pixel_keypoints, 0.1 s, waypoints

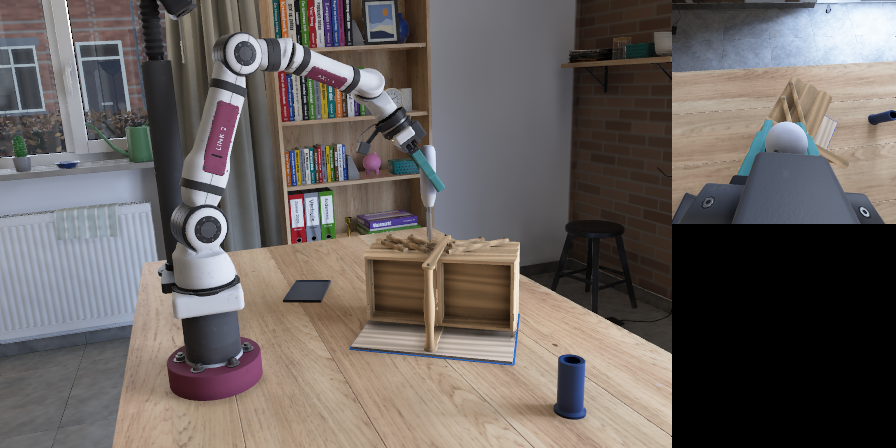R 207 -84 1233, 59 77 24, 9 23 -97, 33. Camera 523, -6 -97 -23

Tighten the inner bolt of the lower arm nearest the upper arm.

R567371501598439488600442514
